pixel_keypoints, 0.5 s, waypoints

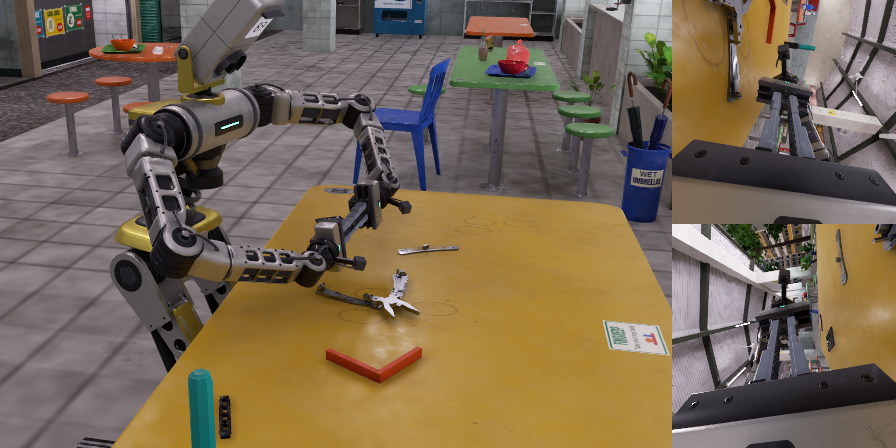R 29 5 1791, 42 -43 80, 13 90 42, 15. L 39 -5 1811, -41 43 -80, -13 -90 -42, 15. Base. Camera 747, 1 -94 -34

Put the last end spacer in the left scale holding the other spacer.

R490537501511487498514515502 L535464500515489501515501498 B500500500
